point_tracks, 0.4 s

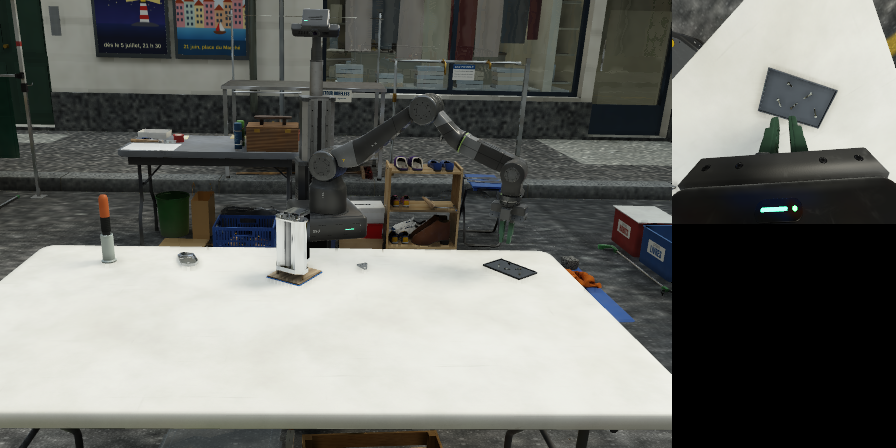R 556 49 2004, -3 95 31, 86 19 -47, 13. Base. Camera 1518, 2 -95 -31
0: (508.8, 203.0, 1.966)
1: (499.3, 237.0, 2.011)
2: (509.2, 239.0, 1.996)
base: (0.000, 0.000, 0.000)

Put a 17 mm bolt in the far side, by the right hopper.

0: (516.8, 205.1, 1.971)
1: (507.3, 239.0, 2.016)
2: (517.3, 241.0, 2.001)
